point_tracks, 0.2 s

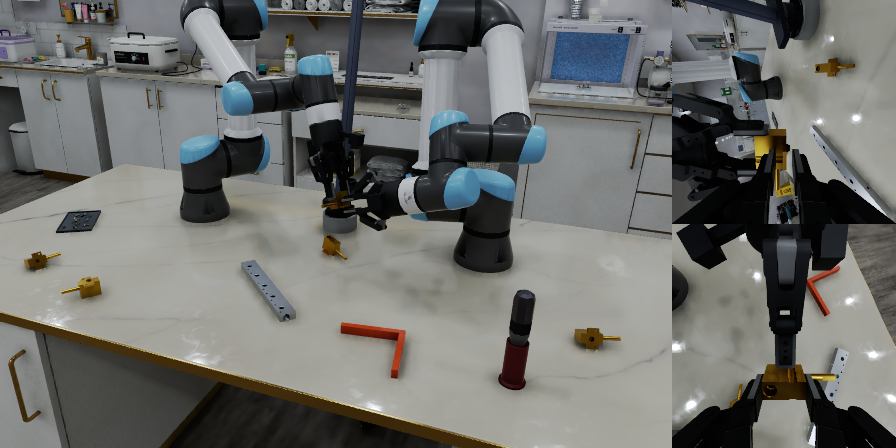R 3 -81 1316, 18 98 7, -65 17 -74, 42. L 39 -43 1291, -74 9 67, 18 98 7, 18. Camera 674, 1 -92 -39
0: (326.7, 135.2, 1.307)
1: (345.1, 185.7, 1.339)
2: (327.3, 189.3, 1.293)
10: (395.7, 197.2, 1.211)
11: (353.9, 211.9, 1.292)
12: (350.8, 195.2, 1.290)

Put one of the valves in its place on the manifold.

0: (326.6, 134.8, 1.307)
1: (343.8, 185.6, 1.335)
2: (328.8, 188.5, 1.296)
10: (401.8, 196.5, 1.199)
11: (359.2, 211.7, 1.280)
12: (356.1, 194.9, 1.278)
